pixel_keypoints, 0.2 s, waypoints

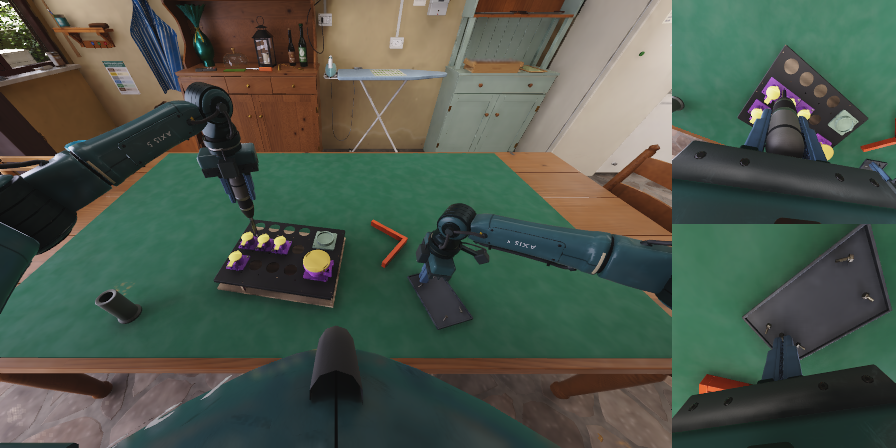R 240 144 608, -5 72 70, -13 69 -71, 2. L -230 -70 553, 0 71 70, 97 -18 19, 35. Base. Head 0 44. Camera 542, 0 -72 -70

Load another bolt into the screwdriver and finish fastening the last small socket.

R603536500586574495587581505 L390389503416455501397460504 B500500500
